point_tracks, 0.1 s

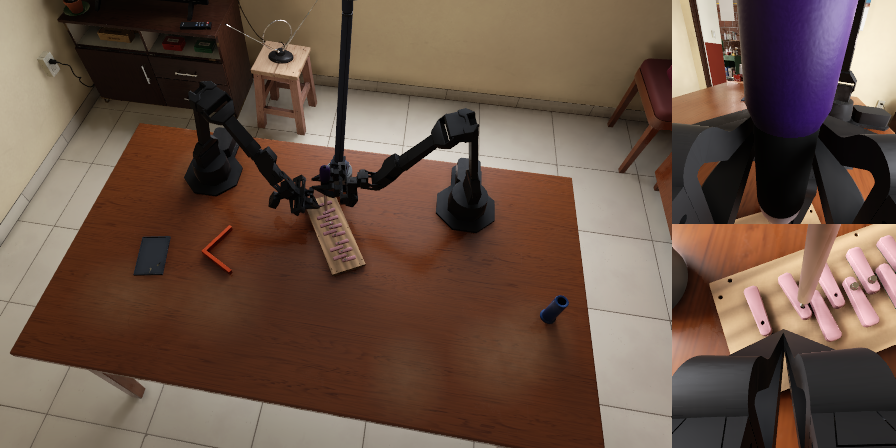R -70 -60 1679, 60 44 66, 1 83 -56, 0. L -67 -130 1539, -100 4 -3, -5 -83 55, 29. Camera 1395, -1 -55 -83
0: (292.6, 189.5, 1.599)
1: (315.2, 203.8, 1.684)
2: (315.1, 208.4, 1.673)
10: (351.2, 181.3, 1.542)
11: (314.1, 176.8, 1.553)
12: (314.5, 188.8, 1.525)

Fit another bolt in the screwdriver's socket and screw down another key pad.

10: (350.9, 181.7, 1.544)
11: (313.8, 178.5, 1.552)
12: (314.1, 188.0, 1.530)
